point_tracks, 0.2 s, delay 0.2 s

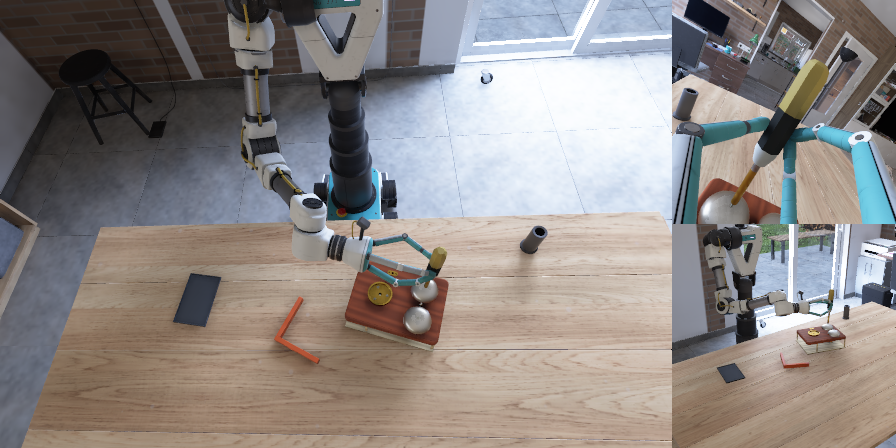R 215 103 871, 96 22 -17, -27 85 -46, 18, tips 0 -24 198, 3 10 195, -4 10 195. Base. Camera 1808, -9 -49 -86
0: (378.9, 256.8, 0.891)
1: (433.1, 261.7, 0.879)
2: (430.4, 277.1, 0.862)
3: (0.000, -0.024, 0.198)
4: (0.003, 0.010, 0.195)
5: (-0.004, 0.010, 0.195)
base: (0.000, 0.000, 0.000)

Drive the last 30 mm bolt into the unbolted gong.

0: (378.9, 257.4, 0.894)
1: (432.9, 262.2, 0.882)
2: (430.2, 277.8, 0.864)
3: (0.000, 0.008, 0.186)
4: (-0.016, -0.010, 0.183)
5: (0.017, -0.010, 0.182)
